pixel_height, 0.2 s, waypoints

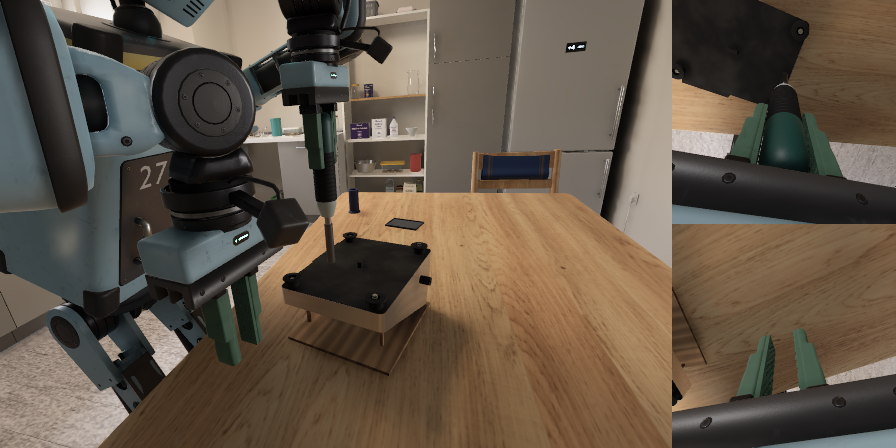R -104 203 261, 0 100 0, -44 0 -90, 20. L -24 73 487, 0 100 1, -40 0 -92, 33. Base. Camera 419, -2 34 94, 100 7 0

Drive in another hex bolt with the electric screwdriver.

R239339216500500500500 L350160344500487499490 B500500500
